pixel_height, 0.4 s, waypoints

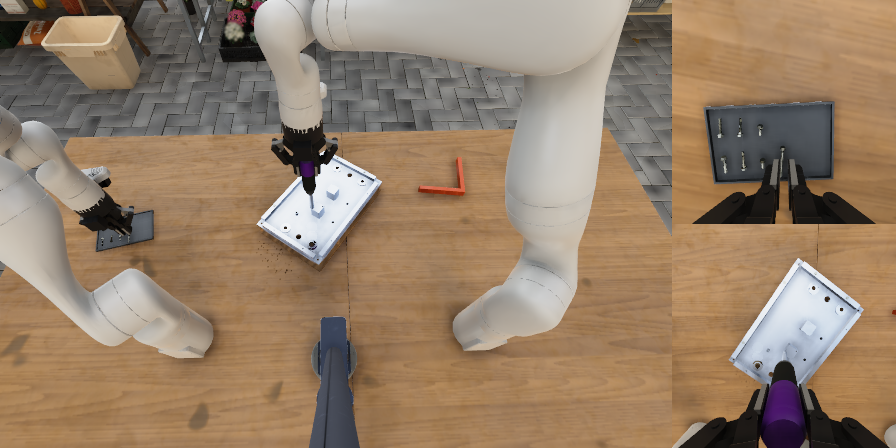R -63 563 458, -1 100 1, 100 1 2, 31. L -565 763 416, 0 100 0, 98 0 22, 8. Camera 808, 0 87 49, 100 0 0

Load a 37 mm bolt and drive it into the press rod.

R307168239500500500470 L121227046500500500501
